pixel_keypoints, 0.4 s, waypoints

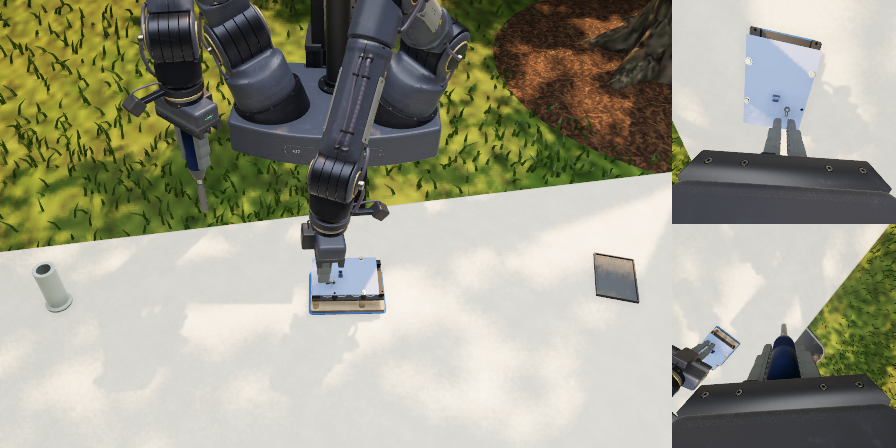R -244 -117 1075, -1 72 70, -77 -45 46, 32. L -23 89 1122, -9 72 69, 12 69 -71, 7. Base. Camera 920, 0 -72 -69

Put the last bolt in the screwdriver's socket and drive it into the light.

R348309500364401507356395493 L493502502488583500487563503 B500500500
